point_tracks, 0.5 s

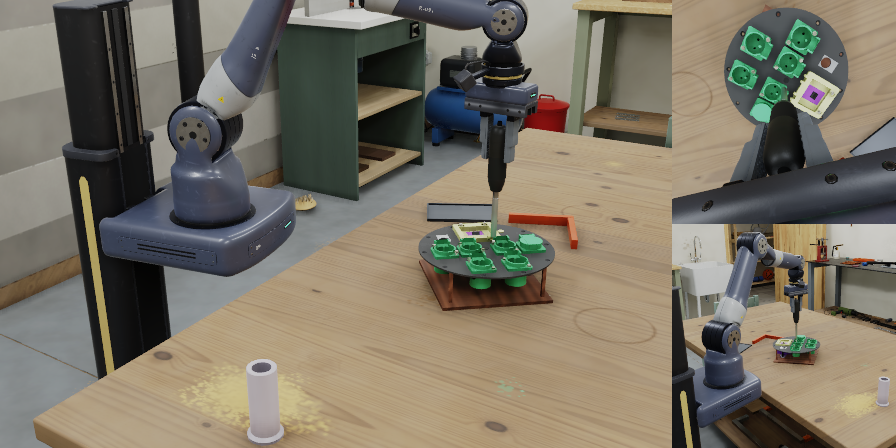R 275 -120 1381, 2 93 38, -79 -22 58, 31. Base. Camera 652, -2 -93 -38
0: (500.8, 81.9, 1.336)
1: (510.8, 154.6, 1.366)
2: (483.5, 149.5, 1.396)
base: (0.000, 0.000, 0.000)

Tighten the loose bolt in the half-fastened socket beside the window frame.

0: (500.8, 84.5, 1.337)
1: (502.2, 155.5, 1.377)
2: (491.6, 153.5, 1.389)
